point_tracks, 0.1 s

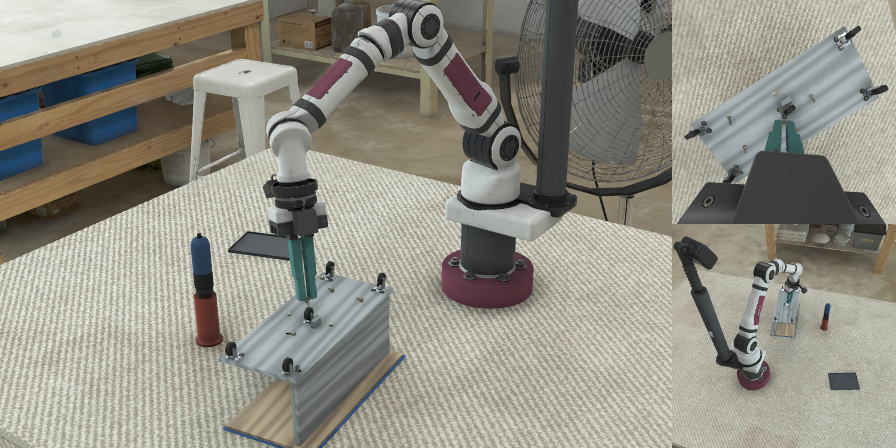R -46 104 1537, 10 97 23, -91 18 -36, 6. Camera 887, -3 -91 -41
0: (296.7, 214.9, 1.509)
1: (313.0, 288.7, 1.542)
2: (297.3, 292.2, 1.533)

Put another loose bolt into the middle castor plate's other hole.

0: (298.4, 221.1, 1.512)
1: (313.2, 294.9, 1.545)
2: (299.0, 298.0, 1.536)
